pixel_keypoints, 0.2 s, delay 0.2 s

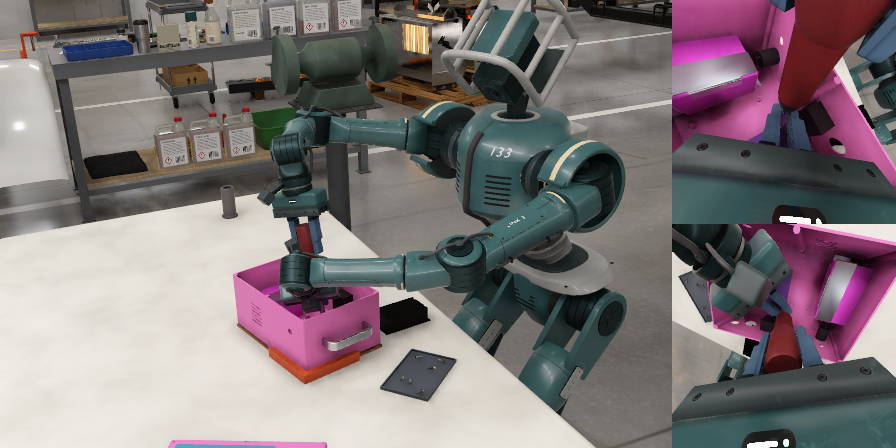R -56 49 1605, 19 95 23, -84 4 53, 34. L -34 160 1629, 19 33 92, 98 -17 -14, 11. Base. Camera 833, -5 -93 -38

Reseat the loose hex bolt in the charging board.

R461451500476534506469534494 L484586500488610502479614498 B500500500
